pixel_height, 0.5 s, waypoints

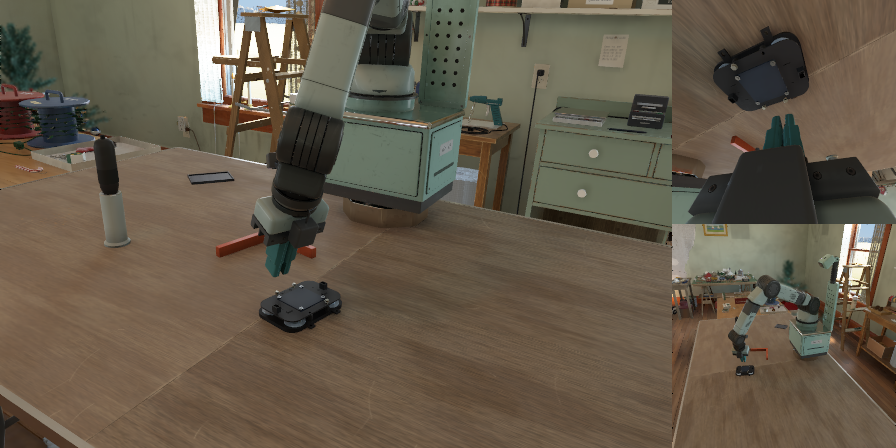R -79 348 704, -23 93 30, -80 0 -60, 6. Camera 414, 1 37 93, 100 -3 0

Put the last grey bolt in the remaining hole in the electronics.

R315301039512478511494
